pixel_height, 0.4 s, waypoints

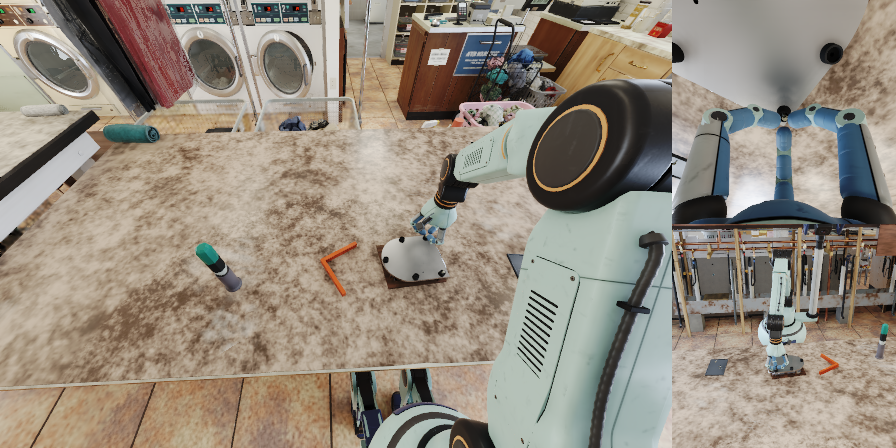R 291 582 415, 0 100 -1, -16 1 99, 11, tips 0 -13 132, 12 7 132, -12 7 132. Base. Camera 639, 0 78 62, 100 0 0

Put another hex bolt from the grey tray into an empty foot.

R428232069500500500505t500497500i502501500m498501500 B500500500
